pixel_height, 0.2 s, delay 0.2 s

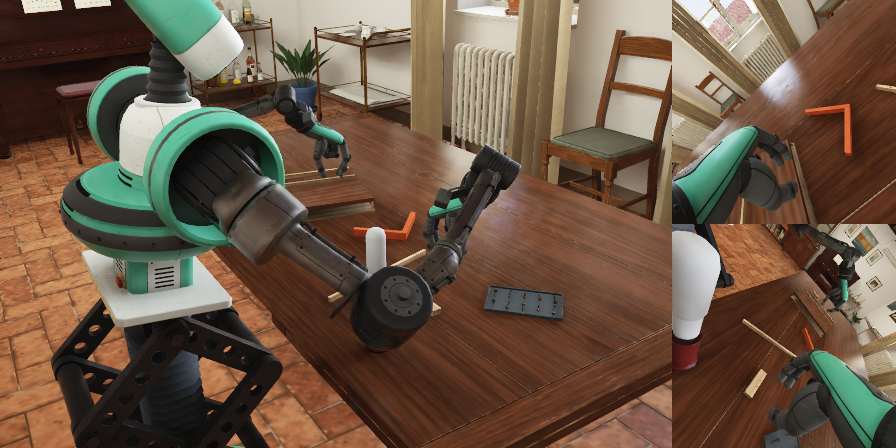R 185 566 1094, 7 100 3, -58 1 82, 35, tips 15 22 124, 23 72 125, 6 72 125, -10 40 66, -21 39 59. L -36 564 1562, -1 100 0, -92 -1 -40, 27, tips 15 -26 124, 24 -68 126, 6 -68 125, -10 -40 66, -21 -39 59. Base. Camera 706, -2 41 91, 100 4 0

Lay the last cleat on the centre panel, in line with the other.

R436248140499466498499t499500500i500499500m500500500r500500500l500500500 L334173141500506499499t500500500i500500500m500500500r500500500l500500500
